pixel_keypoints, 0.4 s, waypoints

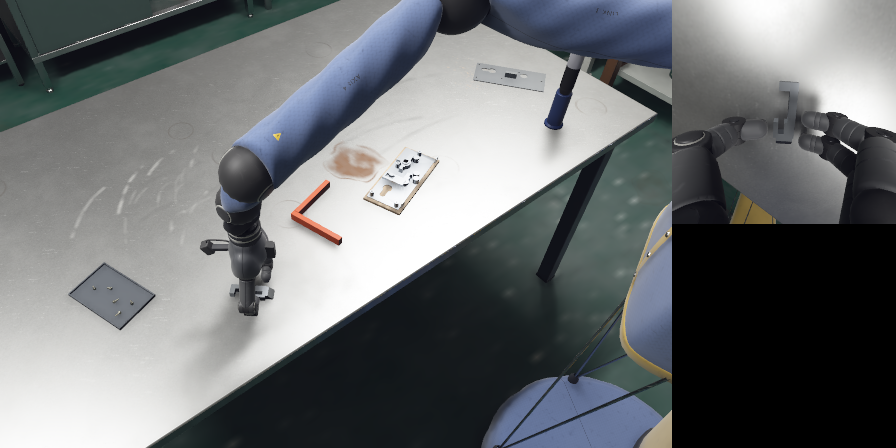R -159 134 1184, 1 65 76, 7 -76 65, 38, tips 0 -31 158, 15 29 160, -15 29 160. Base. Camera 997, 0 -65 -76

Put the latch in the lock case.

R414548507418621505424583508t500500500i500500501m500499500 B500500500
